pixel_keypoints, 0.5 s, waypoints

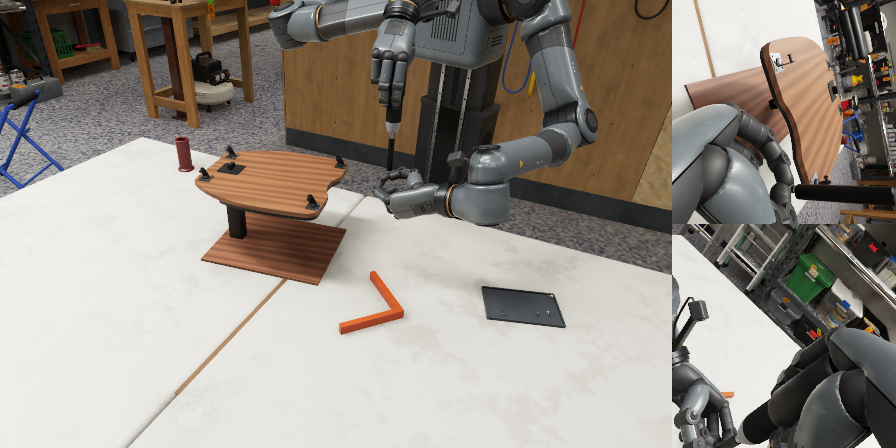R 106 -231 867, -7 88 46, -32 42 -85, 17, tips 10 30 122, 25 65 124, 6 61 124, -14 43 57. L 104 -97 953, -32 -57 75, 82 -57 -9, 0, tips 17 -40 107, 24 -51 109, 6 -44 66, -13 -41 59. Base. Camera 1406, 2 -84 -54

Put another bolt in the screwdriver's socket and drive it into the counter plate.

R565208501558311493555315508t508532487i498481492m500486493r500499500 L576476500t501497499i500503498m500500500r500500500 B500500500
